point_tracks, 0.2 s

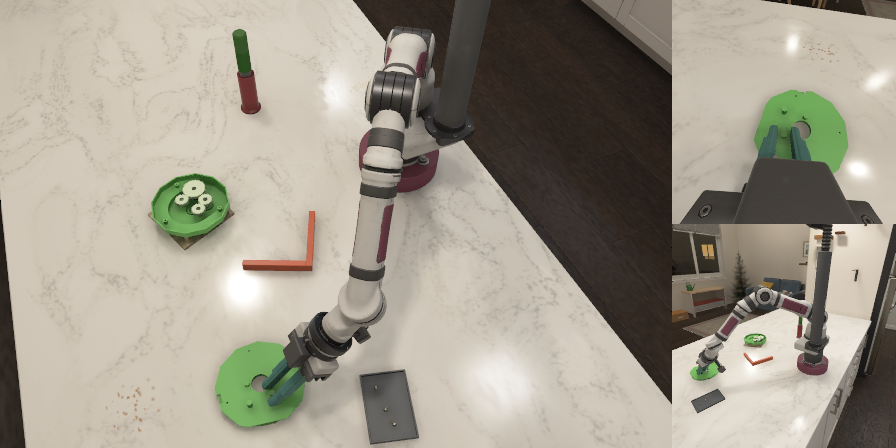R -101 269 943, -57 66 49, -39 -75 54, 18. Camera 943, -1 -61 -80
0: (313.1, 349.3, 0.884)
1: (275.8, 401.0, 0.933)
2: (268.0, 379.7, 0.954)

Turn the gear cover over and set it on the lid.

0: (312.9, 349.5, 0.884)
1: (273.9, 396.2, 0.938)
2: (269.6, 384.8, 0.949)
